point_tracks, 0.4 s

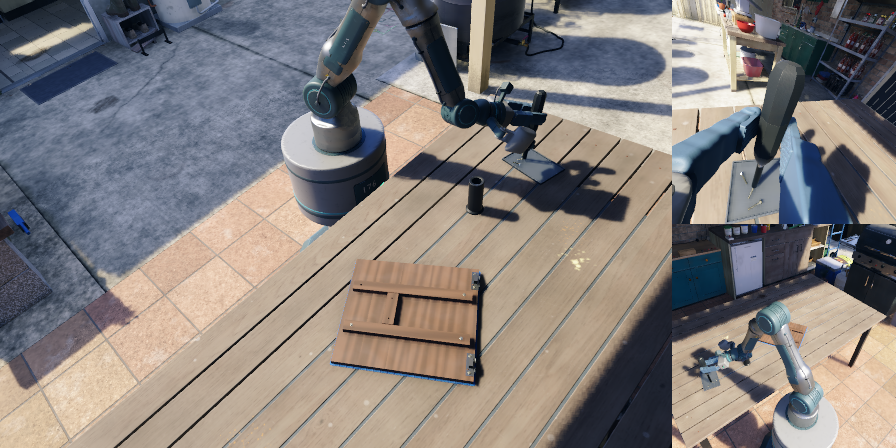R 552 -288 1342, 95 -1 31, 23 69 -69, 29. Base. Camera 1770, -15 -68 -72
0: (501.2, 114.1, 1.304)
1: (534.1, 112.1, 1.358)
2: (543.3, 121.8, 1.325)
base: (0.000, 0.000, 0.000)

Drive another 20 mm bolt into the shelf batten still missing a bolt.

0: (498.3, 114.2, 1.307)
1: (533.9, 114.9, 1.351)
2: (537.7, 118.8, 1.338)
